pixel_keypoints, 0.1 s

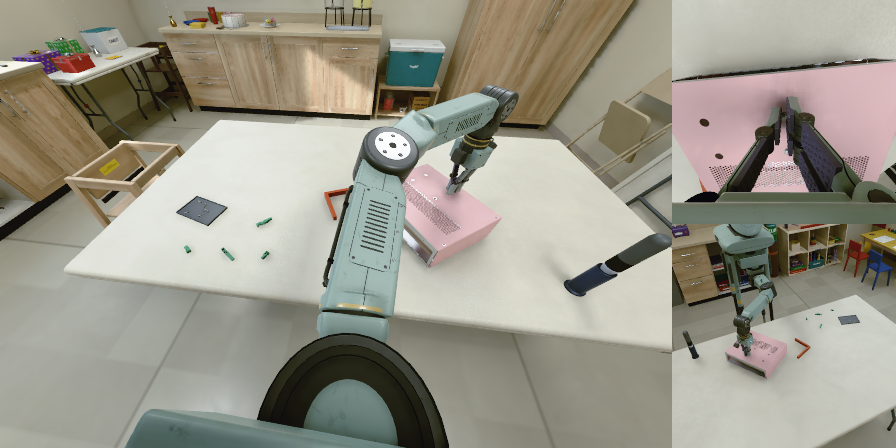R 369 -117 708, 0 66 75, 38 69 -61, 5. Base. Camera 574, 0 -66 -75

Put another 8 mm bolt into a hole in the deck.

R632393502613442498617447506
